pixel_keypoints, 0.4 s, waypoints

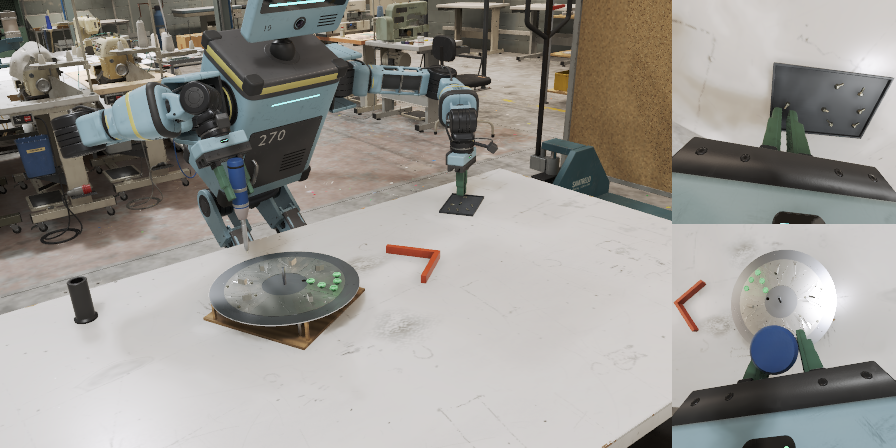R -202 -67 1250, 39 92 -1, -74 31 -60, 34. L 369 -99 1760, 6 92 39, -51 37 -78, 9. Base. Camera 645, -6 -92 -39

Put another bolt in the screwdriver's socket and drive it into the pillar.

R383388507409464499400469515 L624390500621452498626445502 B500500500
